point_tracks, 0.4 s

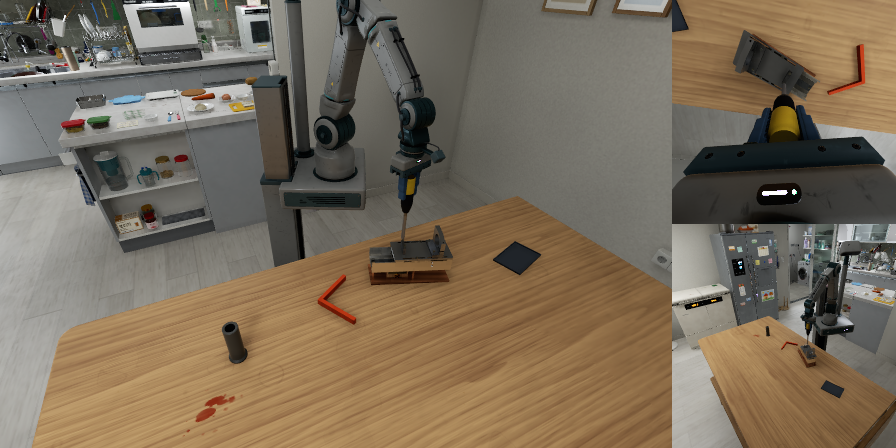R 202 -89 982, 2 81 59, -79 37 -48, 34. Base. Camera 811, -2 -81 -59
0: (411.3, 152.3, 0.911)
1: (413.2, 188.5, 0.995)
2: (399.9, 194.9, 0.969)
base: (0.000, 0.000, 0.000)

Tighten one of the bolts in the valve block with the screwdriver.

0: (411.3, 154.4, 0.916)
1: (412.0, 190.9, 0.997)
2: (401.2, 196.1, 0.976)
